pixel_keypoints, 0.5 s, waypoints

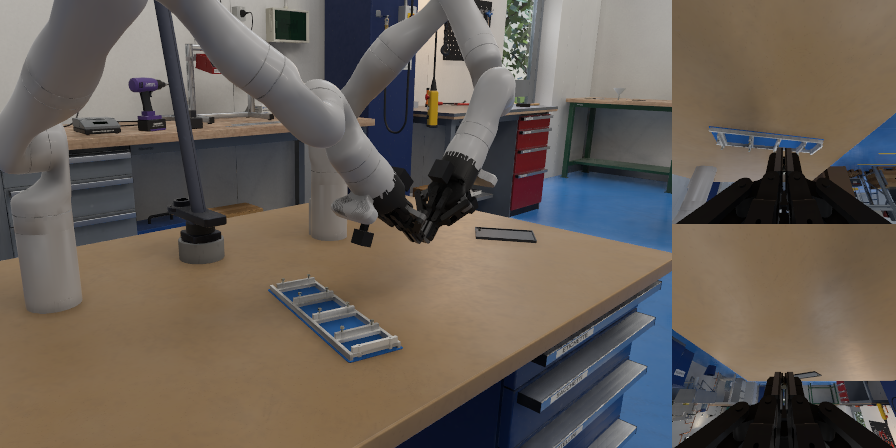R 137 13 1007, 52 56 65, -67 -20 71, 6. L 172 10 1038, -46 87 -19, 67 20 -71, 2. Camera 408, 1 -96 -26

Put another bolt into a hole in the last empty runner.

R544450501578511503570507498 L618425500599509495583503505
